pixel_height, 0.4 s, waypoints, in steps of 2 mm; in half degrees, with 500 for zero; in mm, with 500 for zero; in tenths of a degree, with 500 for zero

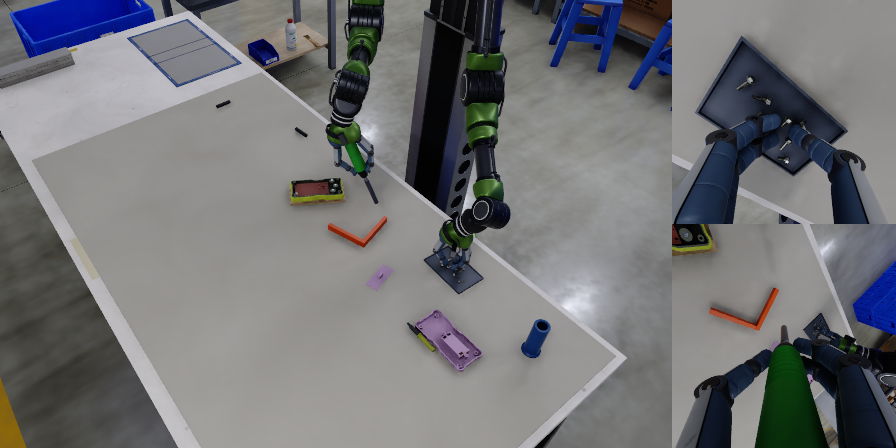R 64 989 1149, 40 90 -18, 91 -40 4, 21, tips 0 -20 145, 12 18 146, -12 19 147. L 323 1213 999, 1 100 0, -94 1 35, 8, tips 0 13 145, 12 -12 147, -12 -12 146. Base. Camera 1995, 0 73 69, 100 0 0

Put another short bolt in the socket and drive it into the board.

R359167503500500500485t500511496i500495499m500491498 L449262389500500500500t500501500i500499500m500500500 B500500500
